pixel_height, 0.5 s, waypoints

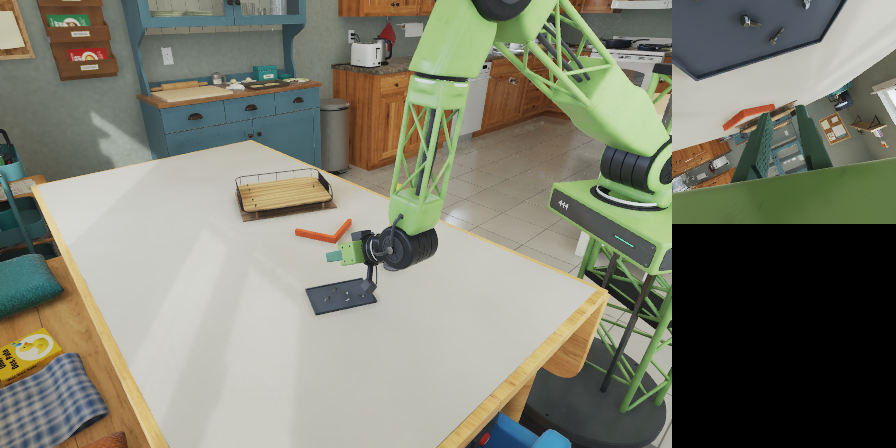R -7 529 838, -61 51 61, -78 -22 -59, 30. Base. Camera 600, 0 47 89, 100 1 0

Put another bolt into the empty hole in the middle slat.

R349269062514461491500 B500500500
